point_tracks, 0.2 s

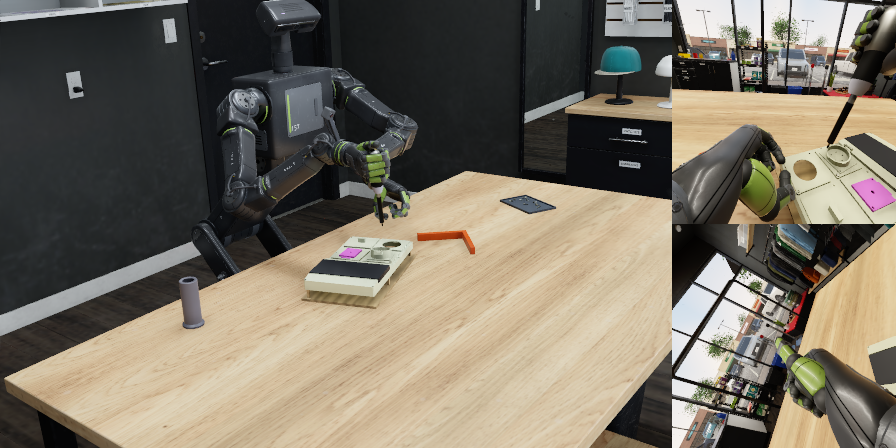R 146 -162 1787, 96 -8 -25, -17 52 -84, 0, tips 66 95 80, 22 37 74, 5 32 69, -11 31 68, -28 42 73. L 138 -9 1988, -12 91 -40, -88 9 47, 2, tips 17 -35 106, 18 -60 108, 7 -43 74, -10 -40 66, -21 -39 59. Base. Camera 731, -6 -94 -32
0: (347.8, 158.1, 1.817)
1: (398.8, 150.7, 1.796)
2: (397.9, 154.6, 1.779)
3: (0.066, 0.095, 0.080)
4: (0.022, 0.037, 0.074)
5: (0.005, 0.032, 0.069)
6: (-0.011, 0.031, 0.068)
7: (-0.028, 0.042, 0.073)
10: (393.2, 178.1, 2.036)
11: (385.2, 220.1, 1.993)
12: (393.0, 219.3, 1.983)
13: (0.017, -0.035, 0.106)
14: (0.018, -0.060, 0.108)
15: (0.007, -0.043, 0.074)
16: (-0.010, -0.040, 0.066)
17: (-0.021, -0.039, 0.059)
base: (0.000, 0.000, 0.000)

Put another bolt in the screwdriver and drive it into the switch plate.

0: (335.7, 162.8, 1.809)
1: (386.9, 158.1, 1.784)
2: (385.2, 160.8, 1.766)
3: (0.064, 0.096, 0.080)
4: (0.022, 0.039, 0.068)
5: (0.005, 0.035, 0.063)
6: (-0.011, 0.033, 0.064)
7: (-0.028, 0.042, 0.072)
10: (388.7, 176.7, 2.013)
11: (379.2, 219.9, 1.978)
12: (386.8, 219.4, 1.967)
14: (0.018, -0.059, 0.108)
